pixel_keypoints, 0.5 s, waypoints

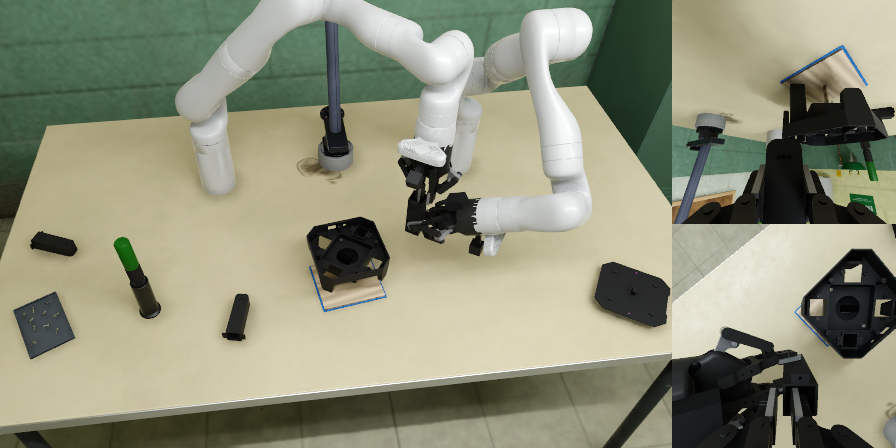R 184 -65 1222, 0 69 73, -88 -35 33, 12. L 185 -8 1283, -76 5 65, -47 64 -60, 29. Camera 1121, -1 -68 -73

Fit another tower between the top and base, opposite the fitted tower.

R595383500592454501584449498 L634488500583497507586488493
